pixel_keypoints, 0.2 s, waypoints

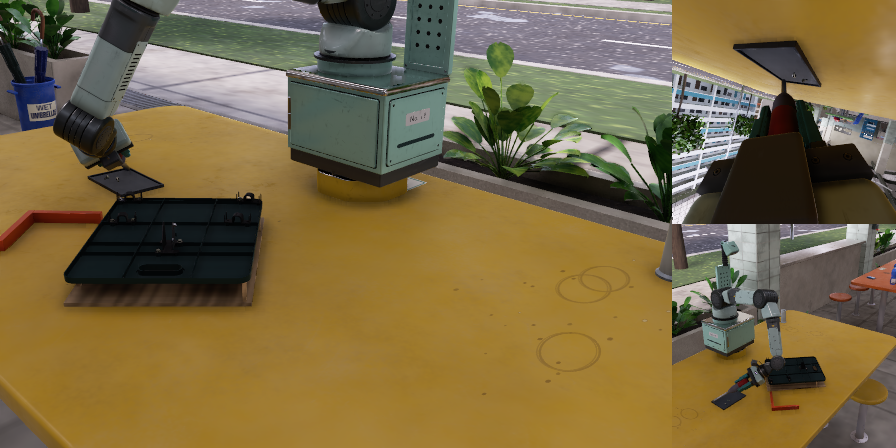R -440 -136 1322, -11 11 99, -86 48 -15, 35. Camera 479, 2 -92 -39

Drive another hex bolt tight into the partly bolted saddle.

R264375500288385500269406501
